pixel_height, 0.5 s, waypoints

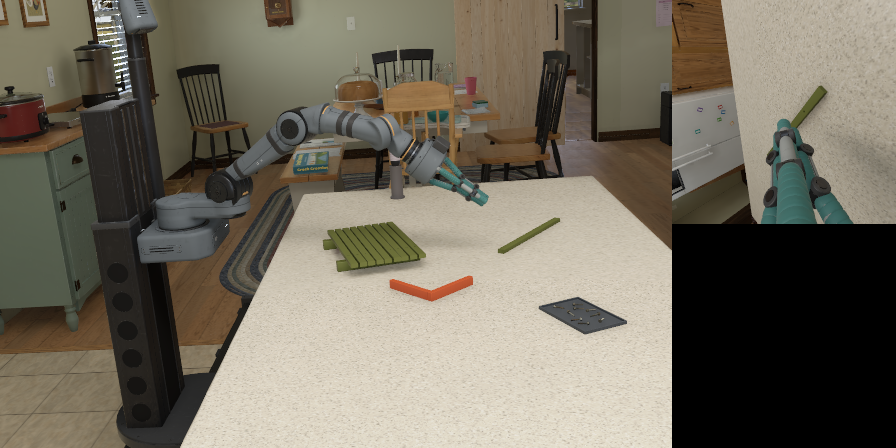R 319 497 1892, 78 61 -11, -53 57 -62, 3. Base. Camera 631, -2 27 96, 100 8 0

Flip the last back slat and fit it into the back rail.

R512219075555535469504 B500500500
